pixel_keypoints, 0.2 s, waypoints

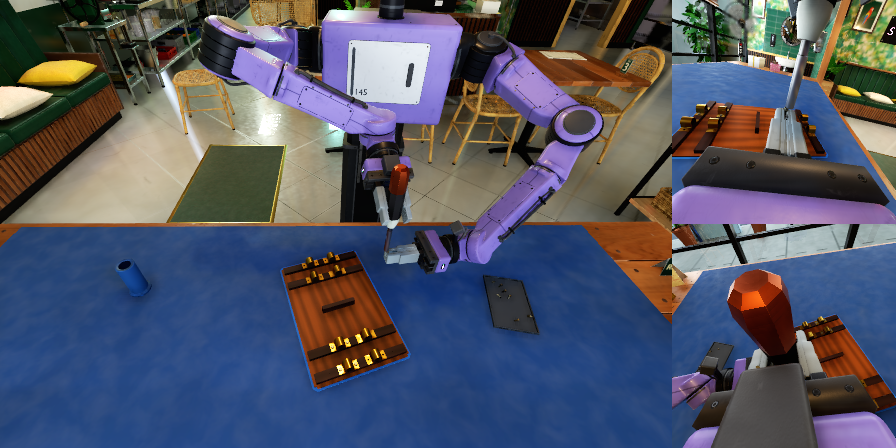R 119 -14 616, 14 94 -30, -99 10 -14, 35. L 125 73 711, -99 10 -14, -17 -67 72, 3. Base. Camera 634, 2 -74 -68

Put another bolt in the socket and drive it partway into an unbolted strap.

R546408499569487499547490500 L600537506550539510553553503
